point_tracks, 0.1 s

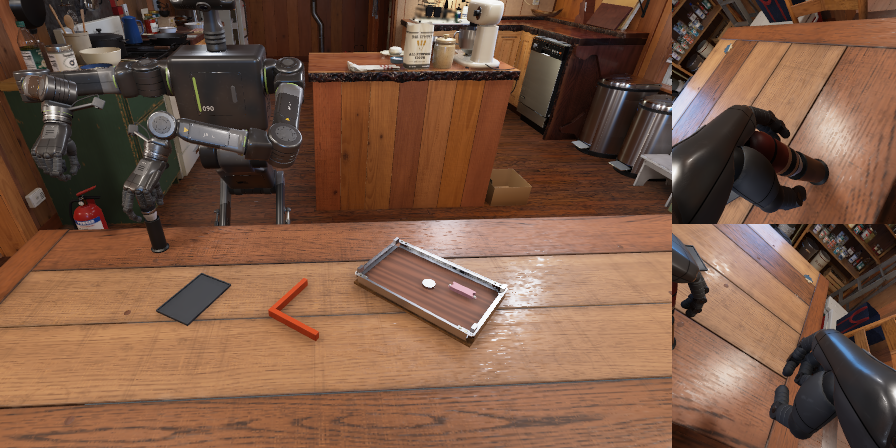R -687 -118 1016, 0 84 54, 5 54 -84, 4, tips 18 33 106, 18 61 107, 7 44 74, -10 40 66, -21 39 60. L -498 -41 1036, -2 79 61, 47 -54 70, 62, tips 15 -8 124, 24 -85 125, 6 -85 125, -10 -41 64, -22 -40 58. Base. Camera 658, 0 -84 -54
0: (51.9, 133.0, 0.951)
1: (72.5, 175.5, 1.026)
2: (67.5, 179.7, 1.006)
3: (0.018, 0.033, 0.106)
4: (0.018, 0.061, 0.107)
5: (0.007, 0.044, 0.074)
6: (-0.010, 0.040, 0.066)
7: (-0.021, 0.039, 0.060)
10: (133.1, 167.8, 0.963)
11: (158.8, 199.8, 1.065)
12: (133.8, 215.7, 1.007)
13: (0.015, -0.008, 0.124)
14: (0.024, -0.085, 0.125)
15: (0.006, -0.085, 0.125)
16: (-0.010, -0.041, 0.064)
17: (-0.022, -0.040, 0.058)
base: (0.000, 0.000, 0.000)

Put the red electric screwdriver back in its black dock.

0: (52.0, 132.9, 0.951)
1: (72.5, 175.5, 1.026)
2: (67.6, 179.6, 1.006)
7: (-0.021, 0.039, 0.059)
10: (130.1, 158.3, 0.947)
11: (156.5, 191.7, 1.050)
12: (130.8, 207.4, 0.992)
16: (-0.010, -0.040, 0.066)
17: (-0.021, -0.039, 0.059)
